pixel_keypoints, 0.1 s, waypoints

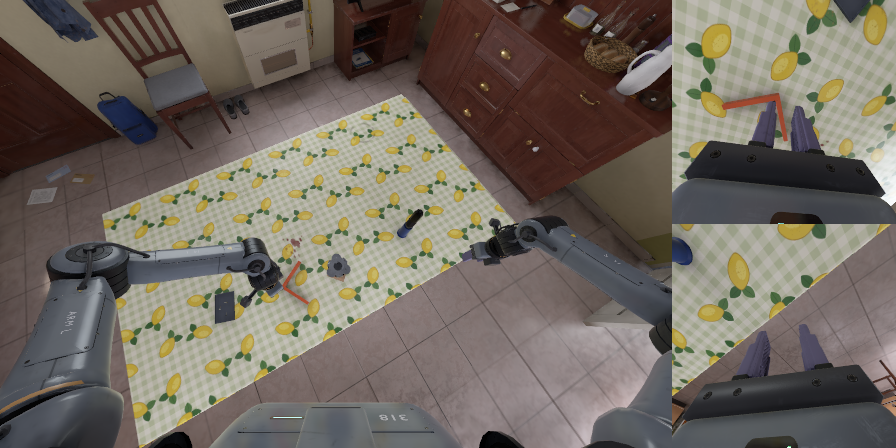R 500 123 822, 0 36 93, 100 0 0, 42. L -231 223 820, -13 38 92, -63 -74 22, 24. Base. Head 0 69. Camera 983, 0 -36 -93

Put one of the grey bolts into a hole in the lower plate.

R656536500 L413591520416589517422605514 B500500500 E499500
